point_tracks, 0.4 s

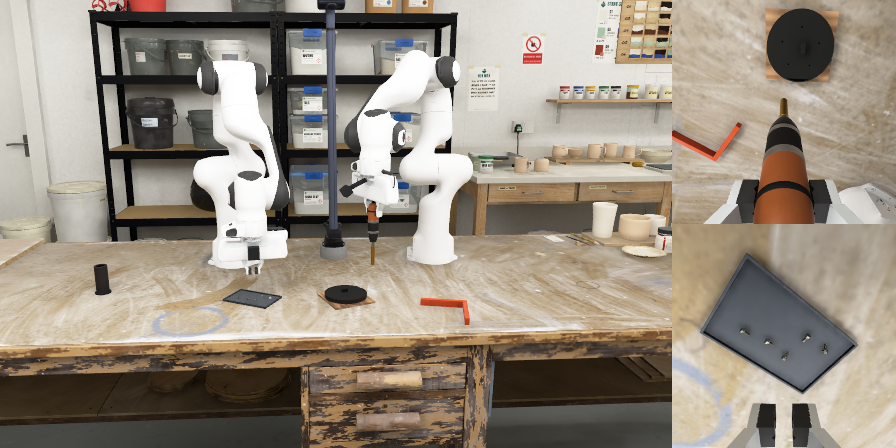R -243 134 1644, 0 97 24, 97 -5 22, 10. L 110 -38 1626, 0 97 24, -46 -21 86, 32. Camera 618, 0 -97 -24
0: (250.7, 229.2, 1.616)
1: (246.9, 269.3, 1.641)
2: (257.3, 268.5, 1.647)
10: (373.9, 168.8, 1.598)
11: (368.6, 208.3, 1.649)
12: (377.9, 211.7, 1.604)

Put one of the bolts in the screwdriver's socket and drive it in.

0: (254.6, 240.0, 1.628)
1: (251.0, 279.0, 1.659)
2: (261.0, 279.5, 1.655)
10: (373.9, 168.6, 1.598)
11: (371.4, 209.1, 1.635)
12: (375.0, 210.4, 1.618)
